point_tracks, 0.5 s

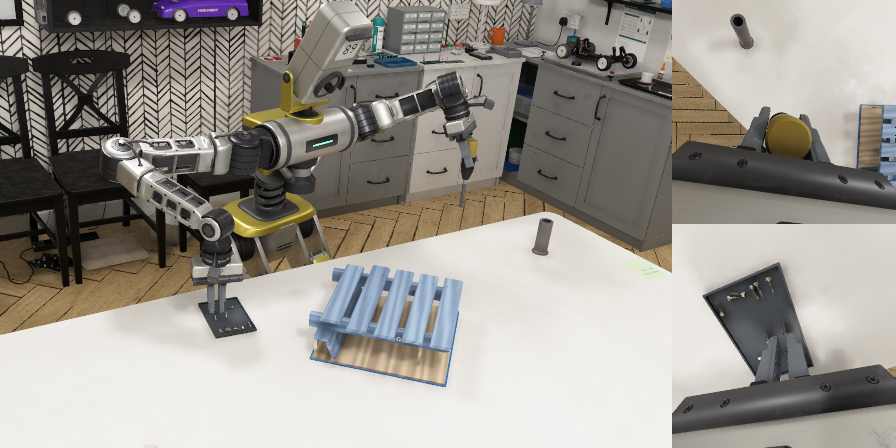R -276 190 1701, -7 90 43, -95 7 -30, 10. L 362 -171 1978, 32 92 25, -41 37 -84, 36. Base. Camera 944, 7 -90 -42
0: (215.6, 259.7, 1.650)
1: (221.9, 304.9, 1.705)
2: (208.6, 306.2, 1.696)
10: (457.9, 116.5, 1.948)
11: (467.5, 162.2, 1.954)
12: (472.9, 156.0, 2.001)
base: (0.000, 0.000, 0.000)

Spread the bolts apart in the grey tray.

0: (240.9, 263.8, 1.636)
1: (246.2, 308.9, 1.693)
2: (233.3, 311.0, 1.681)
10: (457.7, 116.0, 1.948)
11: (467.9, 161.2, 1.958)
12: (472.3, 156.1, 1.997)
